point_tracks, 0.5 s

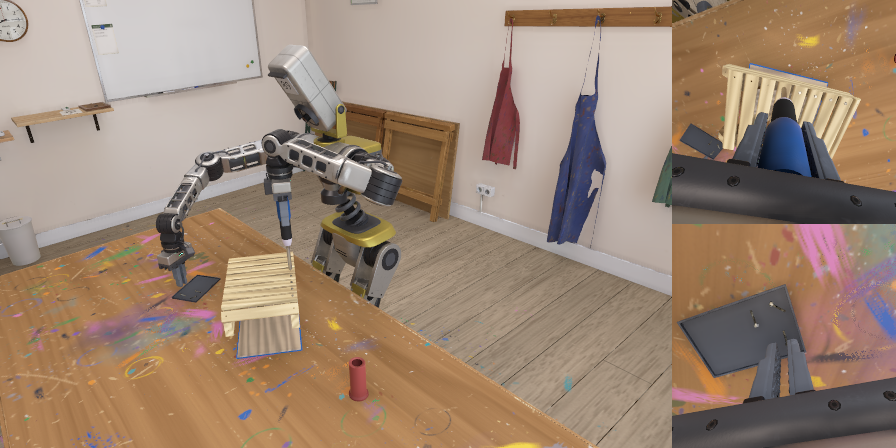R -505 188 1590, 6 90 42, -42 41 -81, 10. L -138 -16 1319, 5 90 42, 13 41 -90, 36. Base. Camera 868, -6 -91 -42
0: (173.3, 248.0, 1.539)
1: (183.6, 278.2, 1.602)
2: (177.4, 282.7, 1.578)
10: (279.5, 175.1, 1.269)
11: (284.3, 221.3, 1.294)
12: (283.6, 212.9, 1.344)
base: (0.000, 0.000, 0.000)

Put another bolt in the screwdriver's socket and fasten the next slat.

0: (174.5, 253.2, 1.548)
1: (184.7, 283.0, 1.611)
2: (178.7, 287.7, 1.586)
10: (279.5, 176.6, 1.270)
11: (284.4, 221.9, 1.300)
12: (283.8, 215.0, 1.342)
